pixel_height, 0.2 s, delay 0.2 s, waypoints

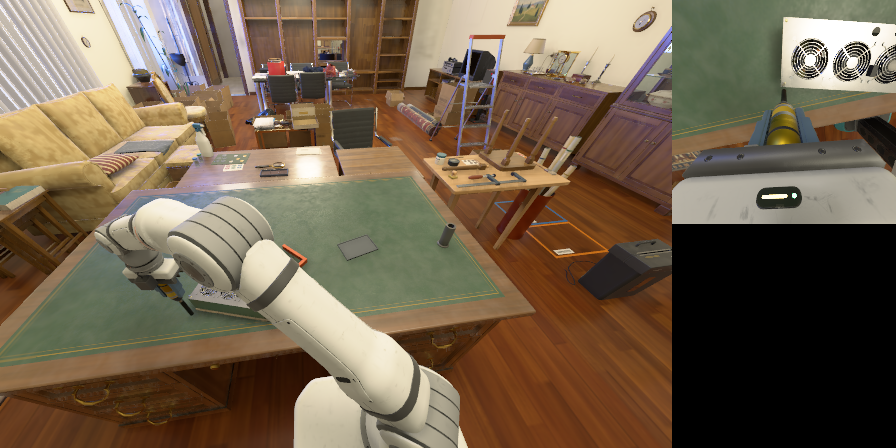R -459 562 345, -1 100 -1, 100 1 -2, 32. Base. Camera 709, 0 66 75, 100 0 0

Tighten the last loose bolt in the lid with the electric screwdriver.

R170289157500501500468 B500500500
